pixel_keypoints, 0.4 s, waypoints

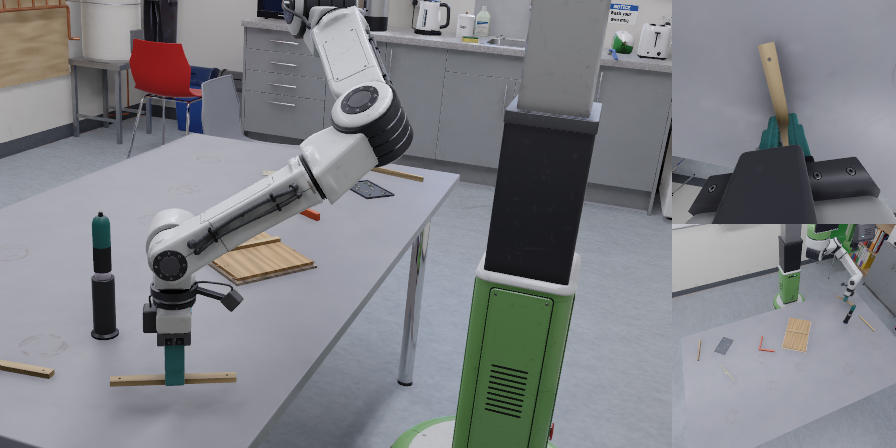R -250 231 1210, -6 94 34, -17 -34 92, 15. Base. Camera 682, 7 -94 -34

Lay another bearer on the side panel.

R343556519341668520344654516 B500500500
